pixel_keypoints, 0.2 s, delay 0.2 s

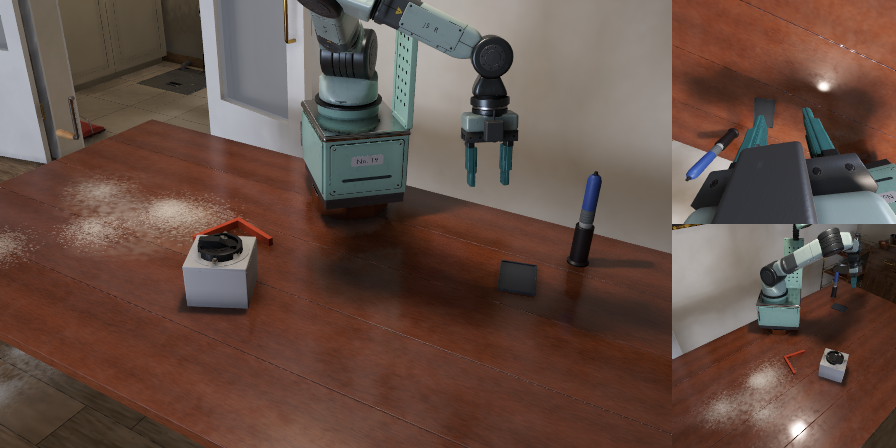R 285 -86 1287, 4 95 31, -100 4 0, 52. Camera 820, 1 -87 -49

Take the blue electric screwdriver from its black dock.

R699322516715413520678417520
